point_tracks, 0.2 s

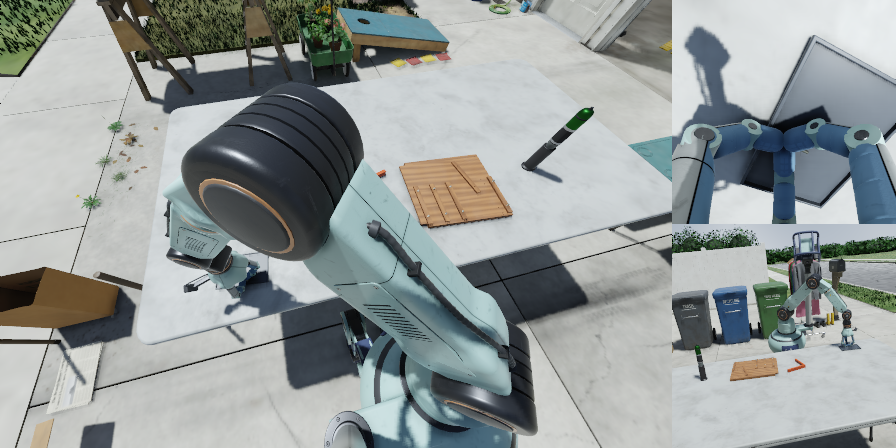R -265 160 646, 0 47 88, -6 -88 47, 1, tips 0 -9 132, 7 4 132, -7 5 133. Base. Head -14 62. Camera 650, 0 -47 -88
0: (225.3, 265.8, 0.541)
1: (242.7, 282.1, 0.642)
2: (243.6, 275.0, 0.651)
3: (0.000, -0.009, 0.132)
4: (0.007, 0.004, 0.132)
5: (-0.007, 0.005, 0.133)
base: (0.000, 0.000, 0.000)
head: (-0.245, 1.081)

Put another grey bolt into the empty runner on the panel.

0: (225.1, 265.5, 0.542)
1: (242.6, 281.7, 0.643)
2: (243.5, 274.8, 0.653)
3: (0.000, -0.006, 0.130)
4: (0.004, 0.002, 0.130)
5: (-0.002, 0.001, 0.128)
head: (-0.247, 1.079)
